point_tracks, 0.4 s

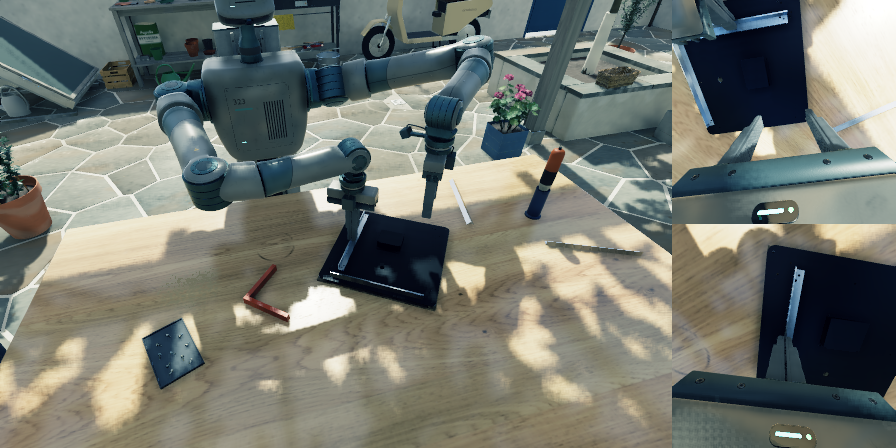R 48 32 1043, 3 76 65, 94 20 -27, 1. L 256 -56 991, 4 76 64, 34 -62 71, 80. Base. Camera 743, -3 -76 -64
0: (351.7, 200.6, 0.966)
1: (348.1, 233.2, 1.046)
2: (355.0, 234.7, 1.041)
10: (434.3, 164.6, 0.913)
11: (431.1, 192.5, 1.026)
12: (425.5, 213.6, 0.955)
base: (0.000, 0.000, 0.000)

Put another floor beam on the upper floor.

0: (349.2, 200.6, 0.969)
1: (346.0, 233.2, 1.049)
2: (352.6, 234.6, 1.043)
10: (434.3, 164.6, 0.914)
11: (431.1, 192.5, 1.026)
12: (425.5, 213.6, 0.955)
